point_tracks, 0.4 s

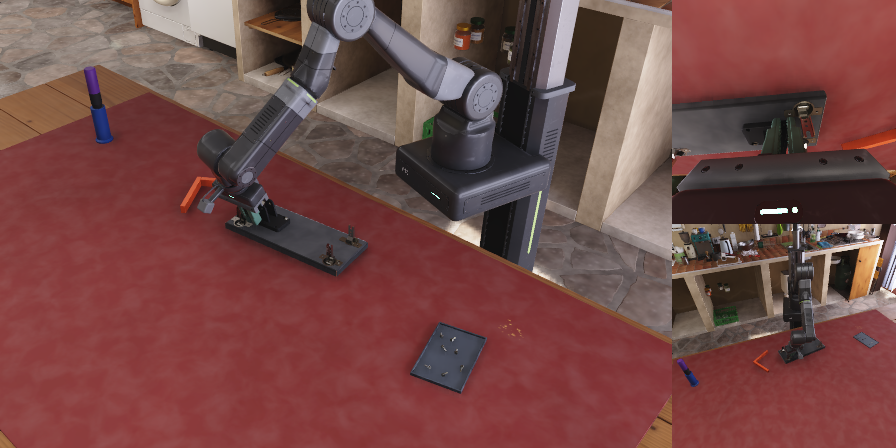R -188 -14 1616, 20 58 79, -82 -34 46, 9. Base. Camera 971, 0 -81 -59
0: (235.4, 183.5, 1.521)
1: (256.8, 218.7, 1.610)
2: (247.1, 214.6, 1.623)
base: (0.000, 0.000, 0.000)

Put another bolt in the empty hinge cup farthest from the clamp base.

0: (234.3, 177.6, 1.509)
1: (258.1, 214.3, 1.594)
2: (244.0, 208.3, 1.613)
